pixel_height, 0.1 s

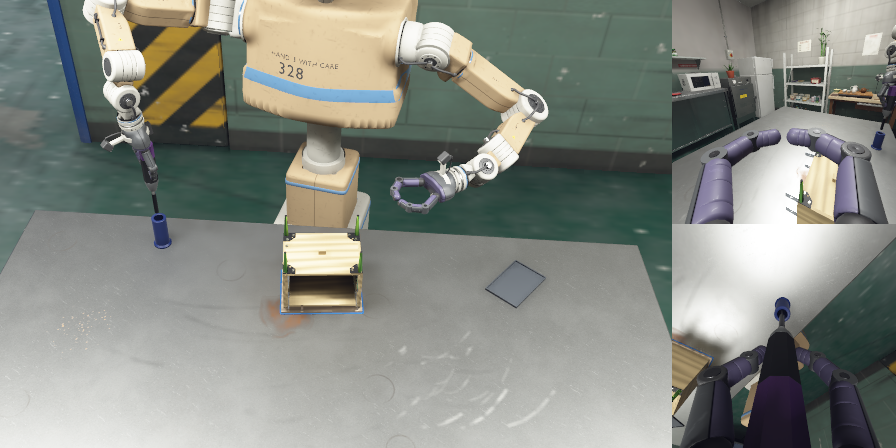R -440 1164 1502, 11 99 8, -57 -1 82, 27, tips 0 -26 145, 0 18 146. L 163 1056 1270, -87 0 -50, -50 0 87, 5, tips 0 11 130, 0 -11 131. Base. Camera 1416, 2 66 75, 100 -3 0

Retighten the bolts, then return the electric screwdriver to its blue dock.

R150178222500500500485t500526489i500462477 L395200360500500500499t500500500i500500500
